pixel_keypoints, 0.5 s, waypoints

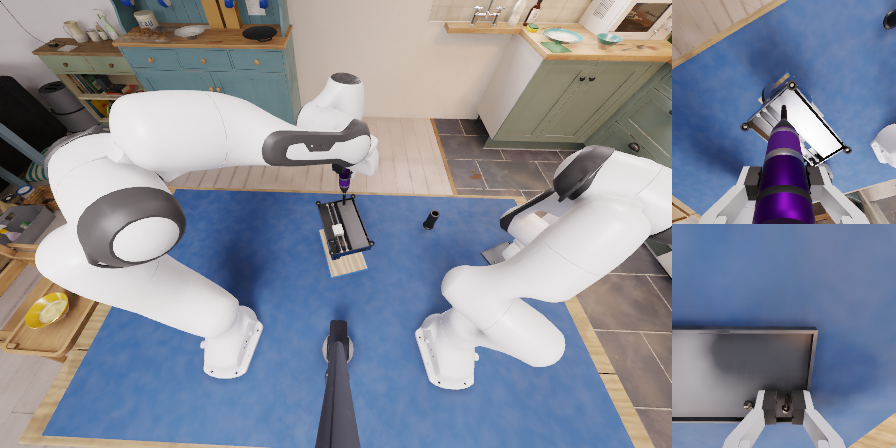R 746 121 981, 0 55 83, 92 -32 21, 12. L 28 -165 757, 2 55 83, 89 37 -26, 37. Camera 901, 0 -55 -83

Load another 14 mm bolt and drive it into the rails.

R699521501 L508373499511421506505419493
